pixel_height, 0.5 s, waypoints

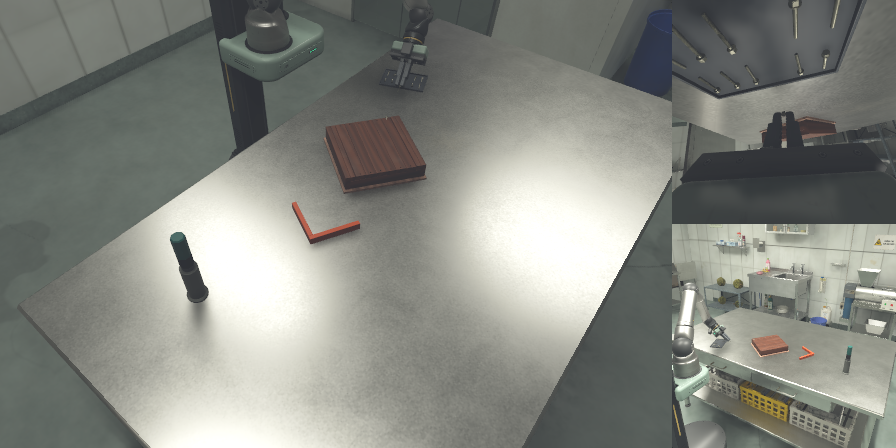R 210 889 1390, -29 67 -68, 90 -6 -44, 6. Base. Camera 933, 0 75 66, 100 0 0

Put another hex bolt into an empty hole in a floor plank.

R389093069553508467497 B500500500
